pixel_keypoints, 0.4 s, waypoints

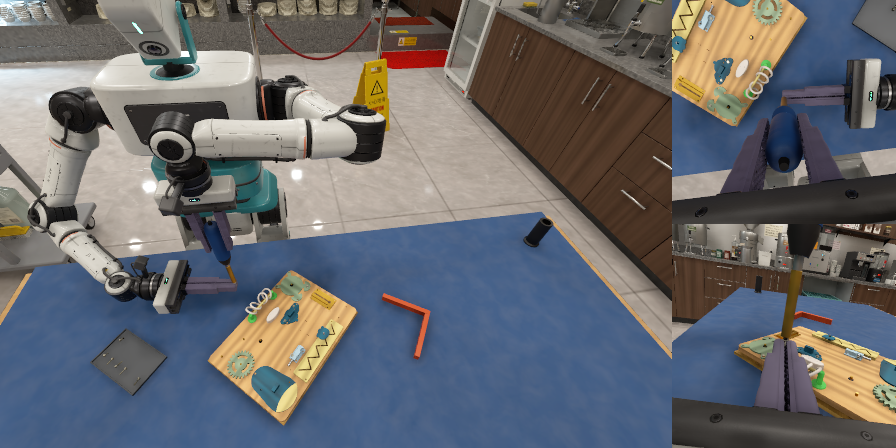R -267 157 774, 99 1 12, 8 73 -68, 2. L -254 44 650, -3 68 73, -99 10 -13, 32. Base. Camera 768, 2 -68 -73

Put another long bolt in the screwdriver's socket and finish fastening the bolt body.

R347590500396586497395593503 L367471507373532507394529505 B500500500
